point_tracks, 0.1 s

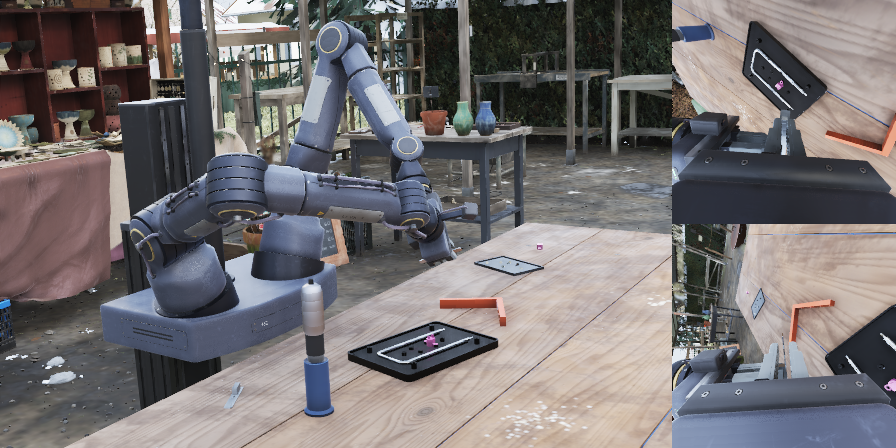R 217 50 1690, 42 37 83, 15 87 -46, 14. L 181 54 1720, 16 88 -44, 40 35 85, 7. Base. Camera 583, -6 -98 -21
0: (426.9, 226.5, 1.590)
1: (445.8, 241.4, 1.698)
2: (449.4, 257.1, 1.682)
10: (415.1, 197.3, 1.772)
11: (429.2, 252.8, 1.731)
12: (424.9, 248.4, 1.708)
base: (0.000, 0.000, 0.000)

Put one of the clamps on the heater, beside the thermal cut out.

0: (424.6, 225.0, 1.583)
1: (443.8, 240.0, 1.690)
2: (447.5, 255.8, 1.675)
10: (414.8, 195.3, 1.775)
11: (428.3, 250.2, 1.731)
12: (425.1, 246.8, 1.713)
